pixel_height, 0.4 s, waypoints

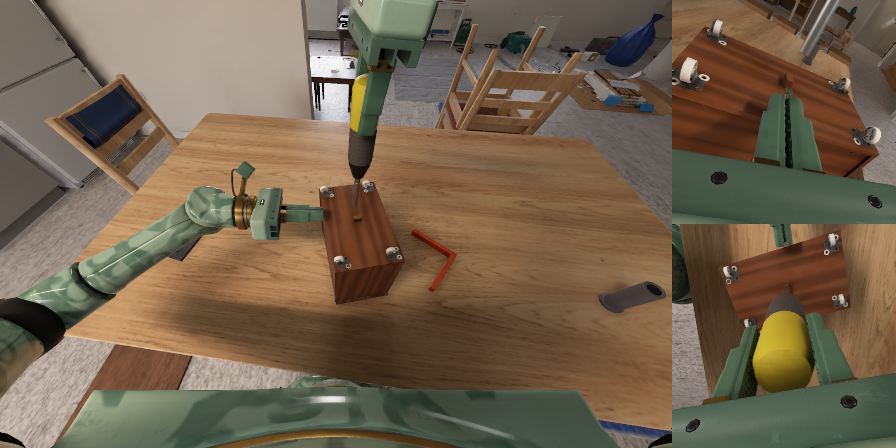R 36 153 285, -10 100 -1, -13 0 99, 37. L -38 358 286, 99 13 7, 9 -22 -97, 2. Base. Head 0 54. Camera 563, 0 81 59, 100 0 0

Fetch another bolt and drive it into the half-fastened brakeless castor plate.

R363114412500500500463 L340215203526504490502 B500500500 E500499
